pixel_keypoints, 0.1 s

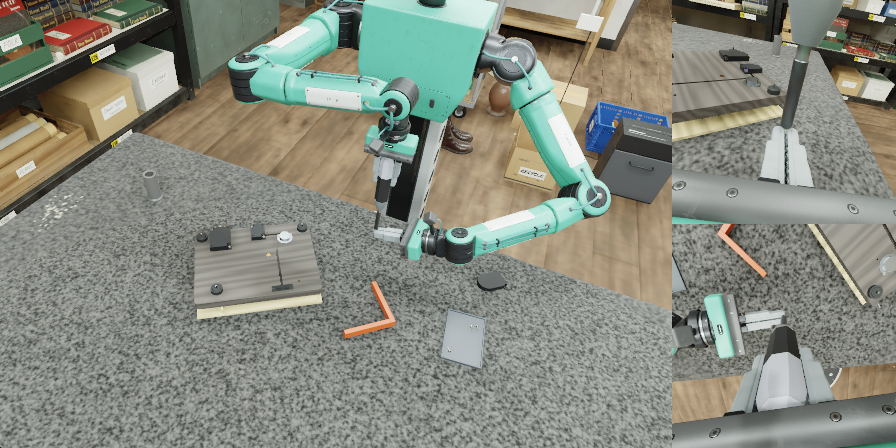R 117 -110 1120, -7 72 69, -94 -27 19, 32. L 114 23 1241, -91 -15 40, 40 -62 68, 2. Base. Camera 1751, 6 -72 -69

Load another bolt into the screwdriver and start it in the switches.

R555368502556435503539428501 L586525502543511499542516504 B500500500
